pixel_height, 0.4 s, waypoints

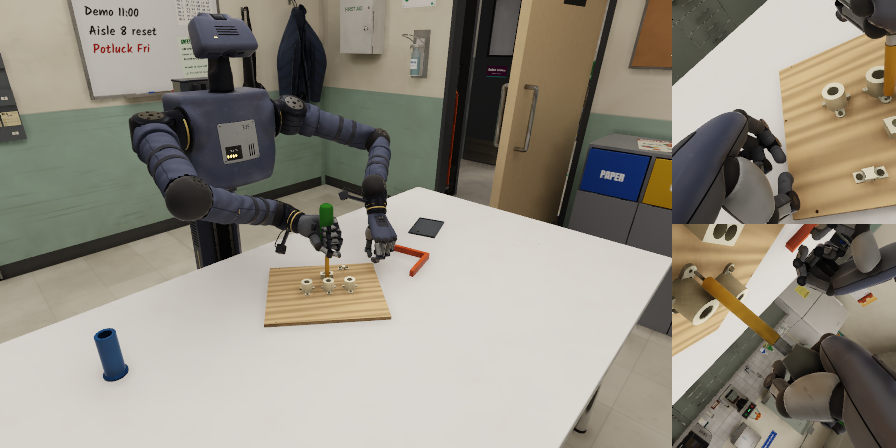R -3 477 909, 38 6 -92, 91 16 38, 0, tips 37 65 102, 20 34 73, 5 33 73, -9 29 70, -21 28 68. L 102 582 1046, -16 99 -6, -33 1 94, 3, tips 18 -34 106, 18 -60 108, 6 -43 74, -10 -40 66, -22 -39 59. Camera 624, 0 41 91, 100 0 0

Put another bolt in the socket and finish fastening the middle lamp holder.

R335251144501500500500t497506496i502509484m500509482r498511480l499511479 L371259041500500500501t500499500i500500500m500500500r500500500l500500500
